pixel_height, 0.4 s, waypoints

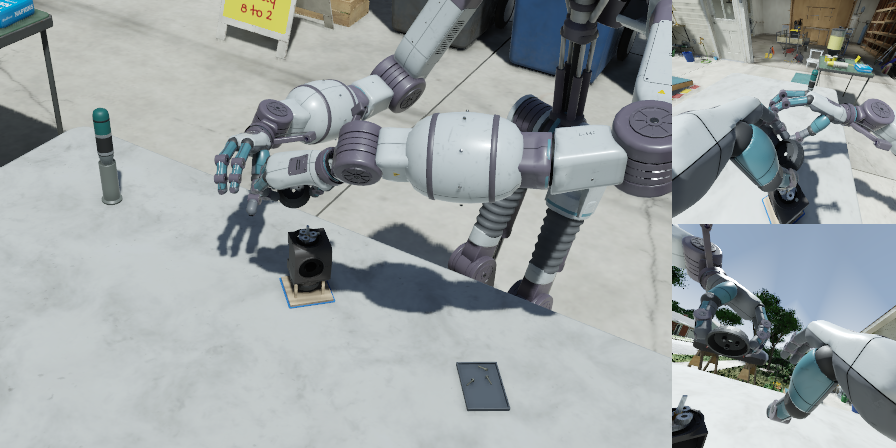R -138 900 1289, -9 54 -84, -37 -80 -48, 84, tips 21 6 153, 34 110 155, 9 110 154. L -35 858 1256, 2 83 56, 100 -2 -1, 54, tips 22 -19 153, 34 -94 155, 9 -93 154. Base. Camera 1112, 3 60 80, 100 -5 0

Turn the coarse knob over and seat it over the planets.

R240195212t500500500i500500500m500501500 L300197232469517510486t500489499i499506499m500505499 B500500500
